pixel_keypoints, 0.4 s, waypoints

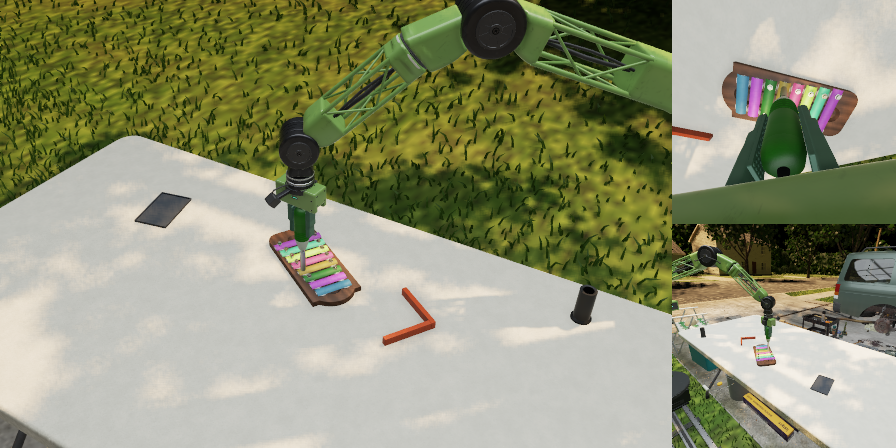R -80 20 1644, 0 80 59, -83 -34 45, 36. Base. Camera 1123, 1 -81 -59

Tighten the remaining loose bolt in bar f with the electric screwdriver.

R464444499472512501458503496
